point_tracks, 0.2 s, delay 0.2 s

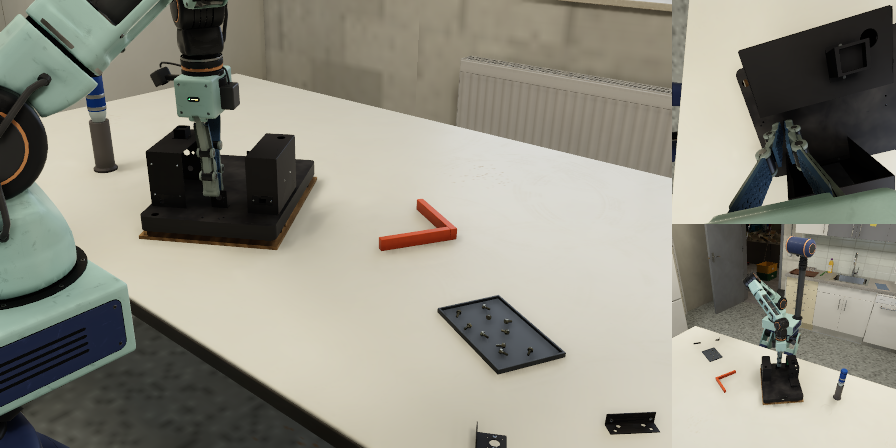R -201 -67 1166, 1 90 43, 18 -43 89, 7. Base. Camera 514, 0 -91 -42
0: (205.4, 110.2, 1.114)
1: (209.0, 184.7, 1.155)
2: (214.4, 178.5, 1.178)
base: (0.000, 0.000, 0.000)

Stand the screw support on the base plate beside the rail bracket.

0: (205.0, 106.4, 1.112)
1: (208.6, 181.4, 1.151)
2: (214.3, 174.9, 1.176)
